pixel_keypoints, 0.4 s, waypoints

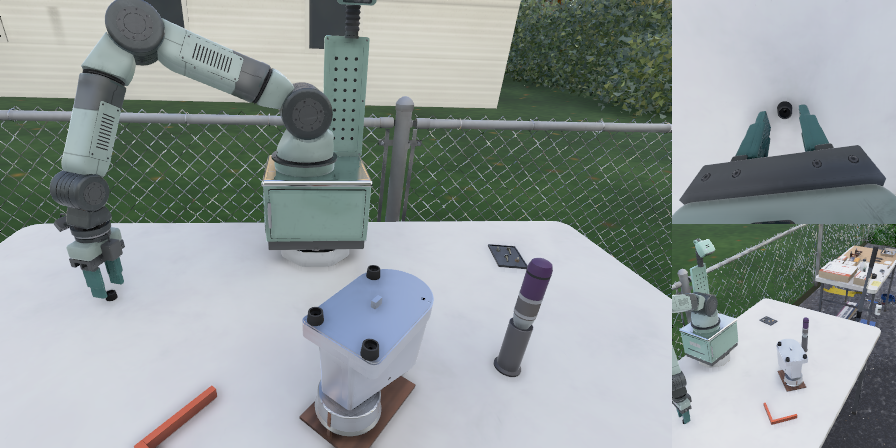R -499 134 830, -4 89 46, 20 -44 88, 42. Camera 551, 4 -89 -45

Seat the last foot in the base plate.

R262530515
